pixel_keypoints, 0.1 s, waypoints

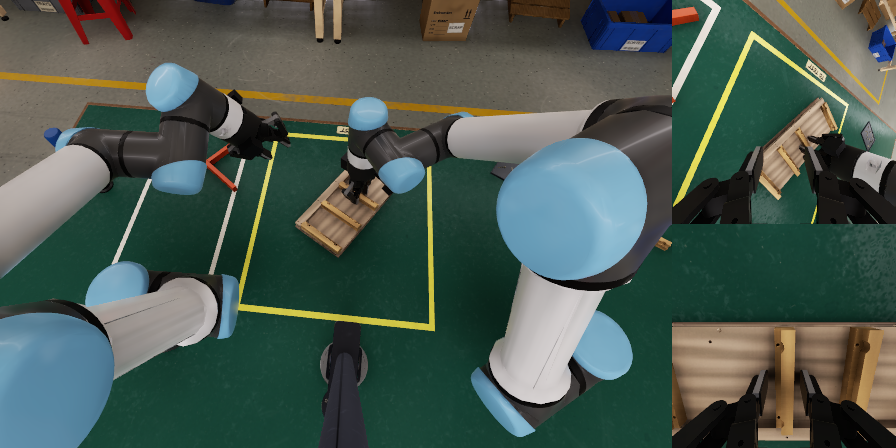R 63 -84 954, 0 47 88, -62 70 -37, 36. L -140 -174 810, 42 14 90, 83 -46 -32, 46. Camera 845, 0 -47 -88

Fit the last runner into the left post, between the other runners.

R528401478530435480518455479 L402353500
